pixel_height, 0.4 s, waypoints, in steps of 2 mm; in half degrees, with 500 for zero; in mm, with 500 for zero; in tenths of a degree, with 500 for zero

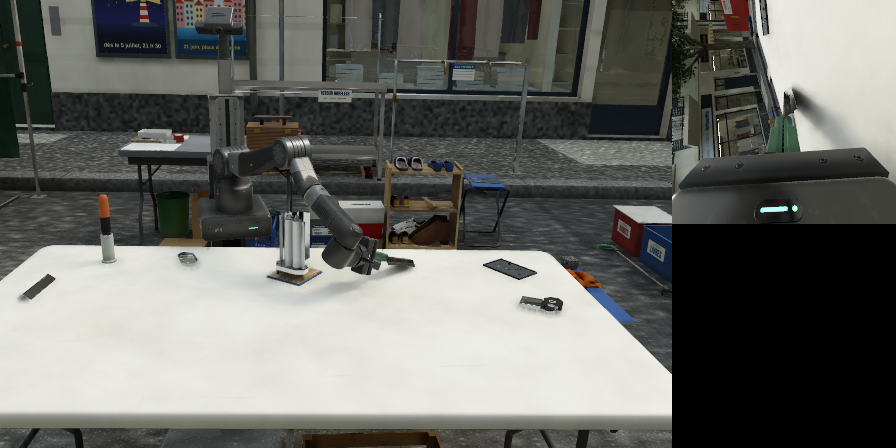R 165 692 1804, 66 30 69, -21 95 -22, 0. Base. Camera 1518, 1 31 95, 100 -2 0

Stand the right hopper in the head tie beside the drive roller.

R382241439504517514500 B500500500
